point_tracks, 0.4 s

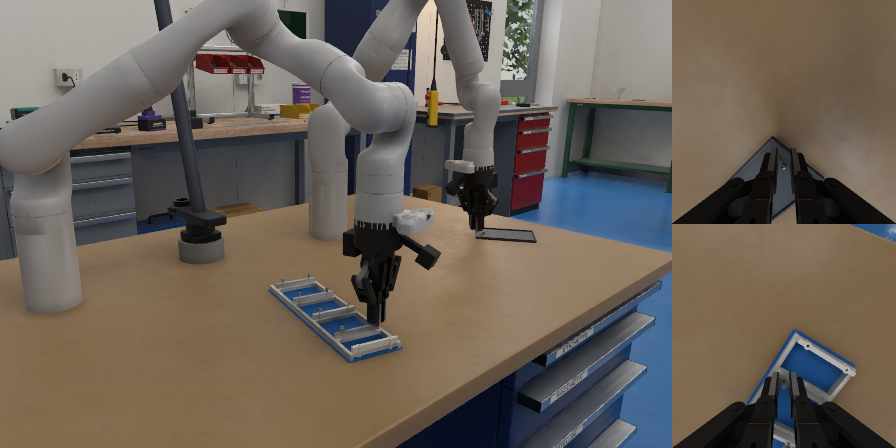R 64 132 879, 0 96 26, -50 23 -83, 11. L 359 -9 1430, 5 95 30, -50 -23 83, 13. Camera 408, 1 -96 -26
0: (377.5, 233.5, 0.847)
1: (380.0, 303.4, 0.892)
2: (371.2, 310.3, 0.866)
10: (476.7, 173.6, 1.395)
11: (471.1, 218.1, 1.444)
12: (480.2, 221.1, 1.417)

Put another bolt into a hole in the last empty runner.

0: (377.5, 234.1, 0.847)
1: (380.6, 302.9, 0.896)
2: (370.1, 312.0, 0.862)
